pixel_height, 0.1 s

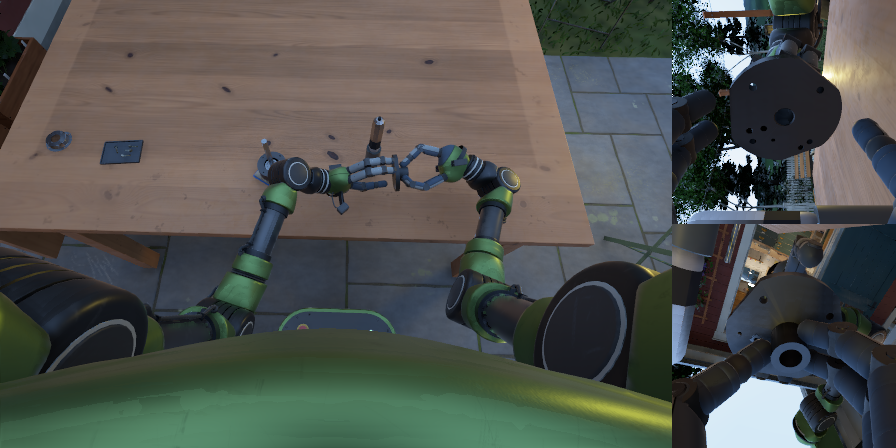R 169 683 403, -99 3 -15, 14 47 -87, 16, tips 0 -16 143, 12 17 145, -12 18 146. L 118 688 392, 99 -2 13, 0 99 12, 94, tips 0 57 146, 12 -54 147, -12 -54 147. Base. Camera 825, 0 93 36, 100 0 0

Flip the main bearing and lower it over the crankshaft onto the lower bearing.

R409164161513488488485t500516493i500488496m500486495 L371181134499495500501t500499500i500498500m500498500 B500500500
